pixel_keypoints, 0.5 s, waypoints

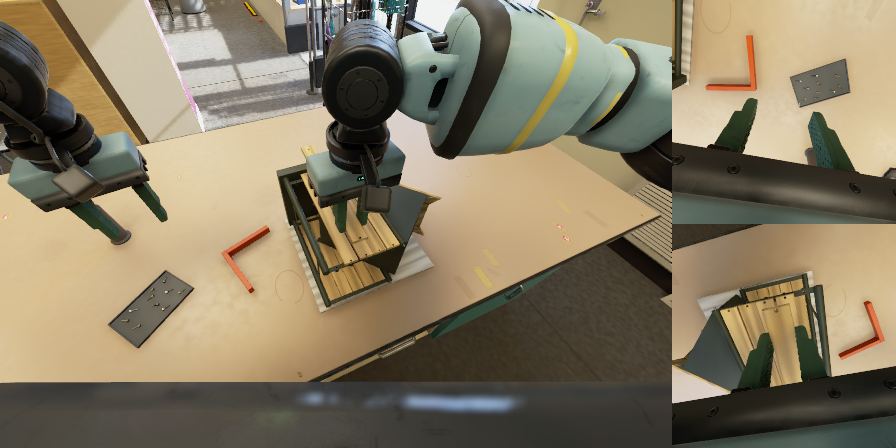R 24 -6 399, 0 61 79, -92 30 -24, 25. L -298 -5 386, 0 62 79, -87 39 -30, 56. Base. Head 0 52. Camera 570, 0 -62 -79

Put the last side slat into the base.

R507424557515505540495515547 L236395500 B500500500
